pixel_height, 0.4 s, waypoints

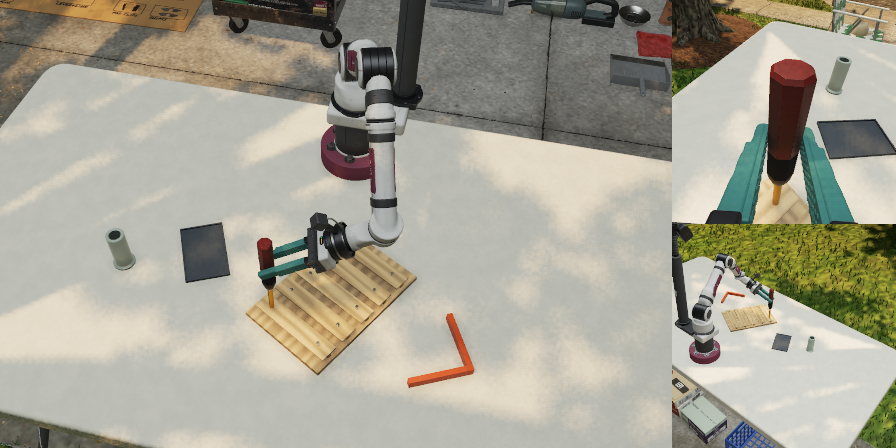R -125 1073 775, -90 43 -4, -5 -1 100, 28. Camera 1241, 1 77 63, 100 -1 0

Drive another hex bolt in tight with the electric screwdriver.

R264266170501501500472
